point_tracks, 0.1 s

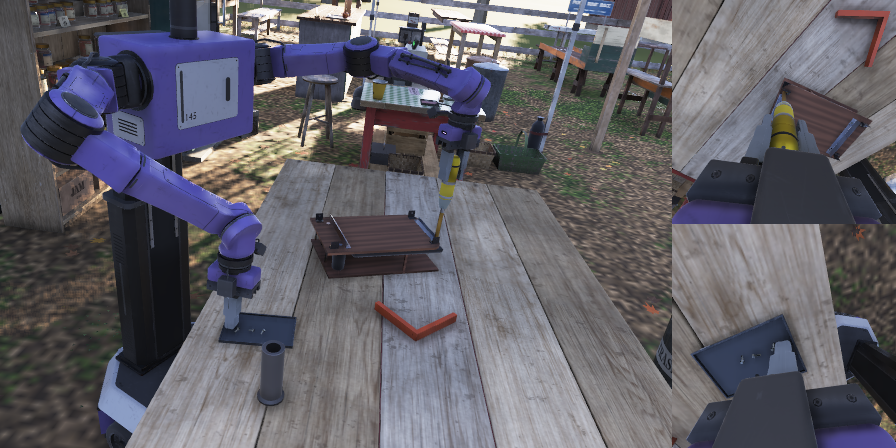R -214 198 1046, -12 93 35, -97 -19 16, 0. L 281 -122 1248, -10 89 44, -87 13 -47, 34. Base. Camera 685, 10 -89 -45
0: (233.9, 267.0, 1.003)
1: (235.4, 320.5, 1.044)
2: (226.3, 318.3, 1.048)
10: (460.0, 125.5, 1.196)
11: (441.4, 174.3, 1.235)
12: (458.2, 172.5, 1.260)
base: (0.000, 0.000, 0.000)

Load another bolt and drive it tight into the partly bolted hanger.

0: (235.5, 264.8, 1.011)
1: (236.9, 318.0, 1.052)
2: (227.9, 315.8, 1.055)
10: (460.0, 125.1, 1.195)
11: (446.6, 173.4, 1.243)
12: (453.0, 172.7, 1.252)
